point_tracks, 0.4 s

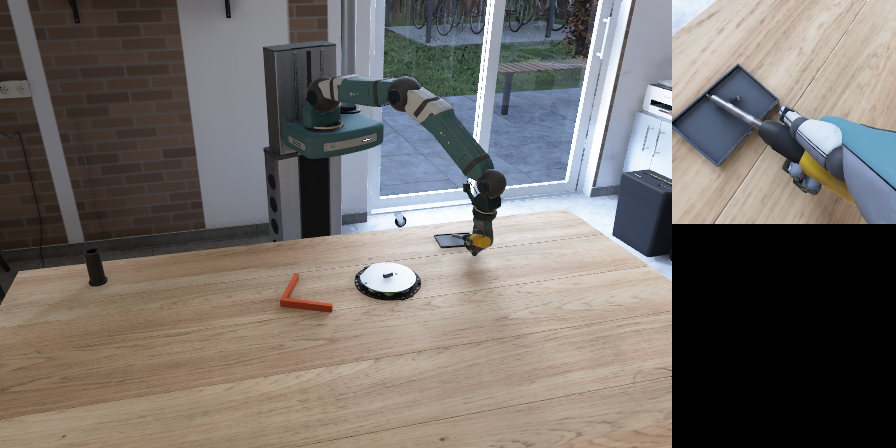R 358 85 1589, -65 68 34, 75 52 41, 0, tips 63 97 79, 22 33 74, 5 30 71. Base. Camera 803, -1 -89 -45
0: (491.2, 224.2, 1.549)
1: (457.7, 250.9, 1.585)
2: (462.3, 254.4, 1.593)
3: (0.063, 0.097, 0.079)
4: (0.022, 0.033, 0.074)
5: (0.005, 0.030, 0.071)
base: (0.000, 0.000, 0.000)

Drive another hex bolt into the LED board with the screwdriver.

0: (492.9, 223.7, 1.542)
1: (459.2, 250.8, 1.578)
2: (463.9, 254.2, 1.586)
3: (0.065, 0.096, 0.080)
4: (0.022, 0.035, 0.065)
5: (0.005, 0.036, 0.059)
